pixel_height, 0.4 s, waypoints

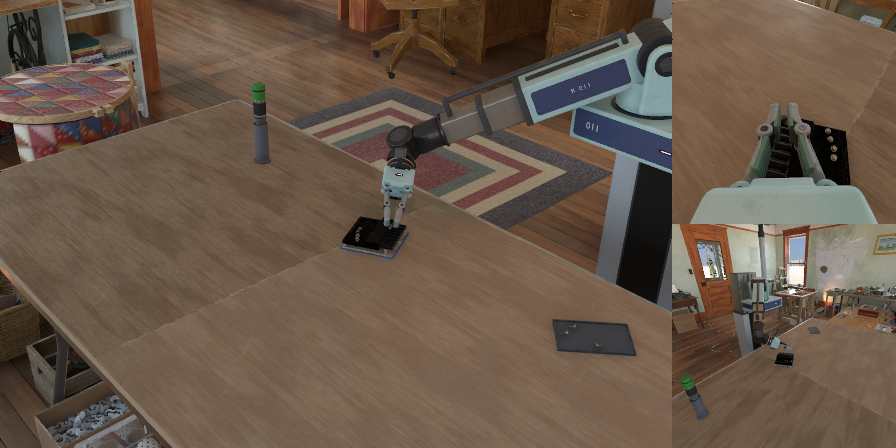R 120 959 1668, -17 39 -90, -99 -10 14, 8. Base. Camera 1040, 0 50 86, 100 1 0

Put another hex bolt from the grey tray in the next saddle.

R365212063478525487499
